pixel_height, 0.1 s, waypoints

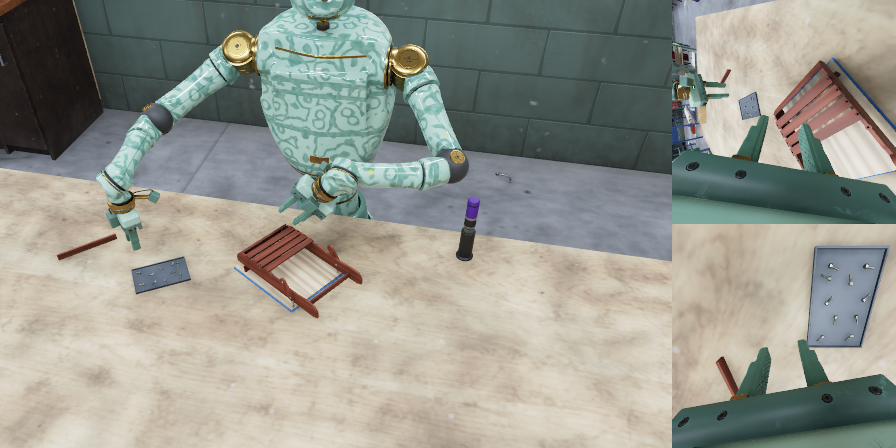R -566 1142 1280, 0 100 1, 57 0 -82, 36. L -126 1041 1270, -68 71 15, 70 70 -16, 41. Base. Camera 1214, 0 65 76, 100 0 0

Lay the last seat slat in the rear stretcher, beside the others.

R132240072 L289213174 B500453500
